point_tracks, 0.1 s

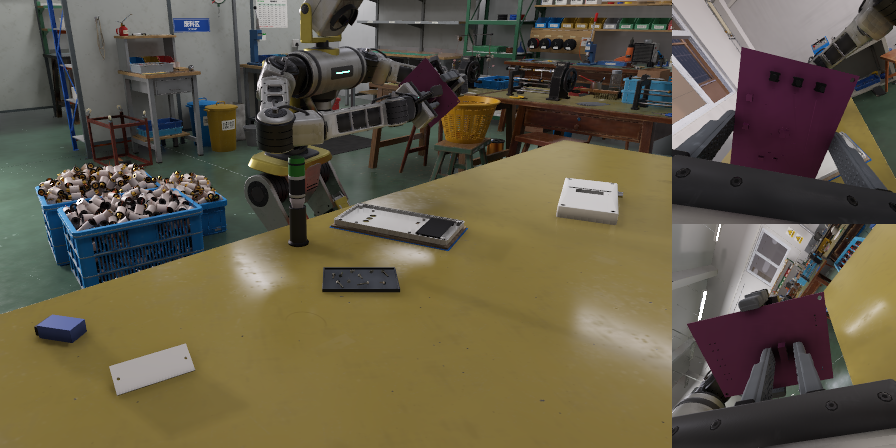R 249 -326 1430, 54 -30 78, 59 80 -10, 24. L 249 -350 1447, -54 30 -79, -60 52 61, 107. Base. Camera 490, 0 -93 -36
0: (409.6, 105.7, 1.336)
1: (424.3, 93.2, 1.433)
2: (434.4, 106.0, 1.428)
10: (444.9, 87.4, 1.542)
11: (411.8, 107.4, 1.485)
12: (445.1, 75.7, 1.409)
base: (0.000, 0.000, 0.000)

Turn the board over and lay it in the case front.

0: (409.6, 105.8, 1.336)
1: (424.3, 93.2, 1.432)
2: (434.4, 106.0, 1.428)
10: (444.8, 87.3, 1.542)
11: (416.6, 102.7, 1.474)
12: (439.7, 80.8, 1.420)
